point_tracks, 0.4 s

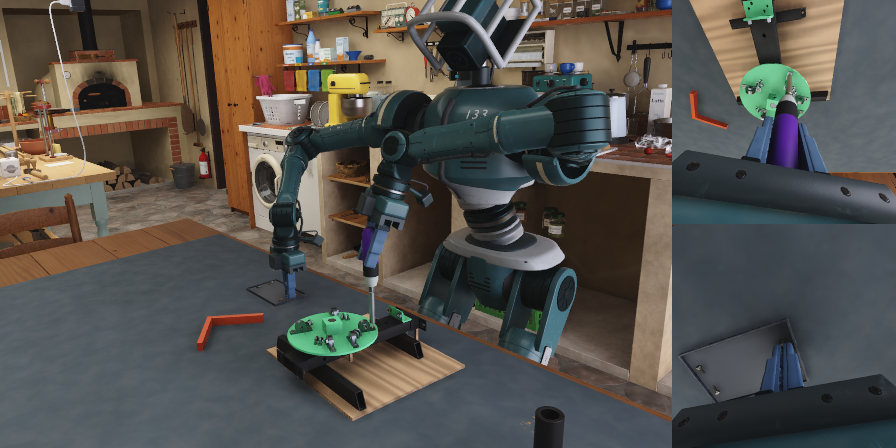R -118 178 1458, 5 96 28, 53 21 -82, 2. L 58 62 1044, -29 94 18, 26 26 -93, 29. Base. Camera 584, -5 -96 -28
0: (285.8, 248.0, 1.424)
1: (287.3, 290.7, 1.467)
2: (291.1, 293.4, 1.449)
10: (386.5, 194.8, 1.023)
11: (370.9, 260.8, 1.021)
12: (362.4, 252.4, 1.067)
base: (0.000, 0.000, 0.000)

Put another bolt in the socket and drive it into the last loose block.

0: (285.7, 248.3, 1.425)
1: (287.4, 291.2, 1.467)
2: (290.9, 293.6, 1.450)
10: (386.8, 196.0, 1.023)
11: (368.6, 259.4, 1.035)
12: (365.2, 255.9, 1.053)
